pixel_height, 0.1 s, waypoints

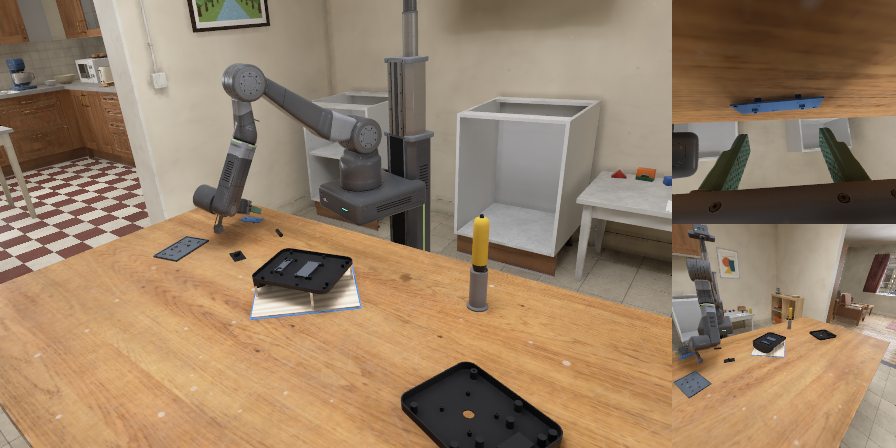R -351 586 1522, 34 51 79, -92 0 39, 67. Base. Camera 630, -3 40 92, 100 8 0

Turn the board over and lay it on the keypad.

R249213028498499499500 B500499500
